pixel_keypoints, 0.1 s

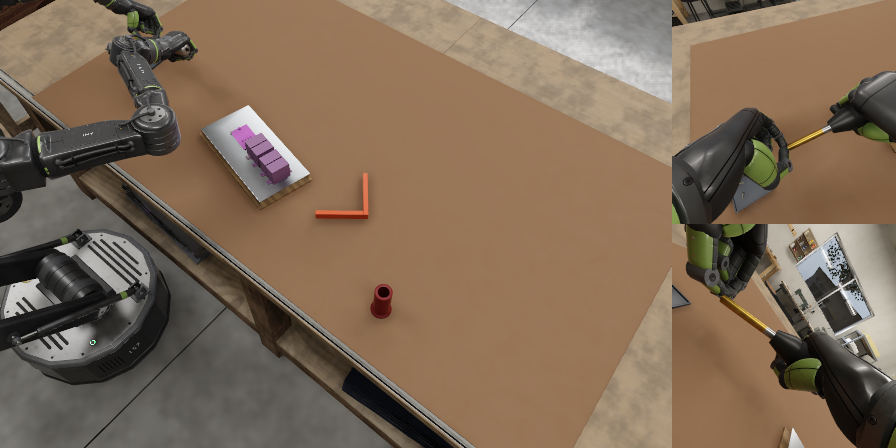R -406 -458 1474, 43 31 85, 38 -91 14, 0, tips 36 65 102, 19 35 72, 5 34 71, -9 30 67, -22 29 65. L -528 -517 1506, 21 87 44, -66 46 -60, 0, tips 17 -40 106, 19 -52 108, 6 -45 62, -10 -43 56, -22 -42 51. Base. Camera 1863, 0 -54 -84

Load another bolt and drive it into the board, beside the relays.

R325217499354260499357251499t497509494i502508483m500508483r499510484l500510484 L301164498313232498319229498t503495497i501503498m500501501r500501500l500500500 B500500500
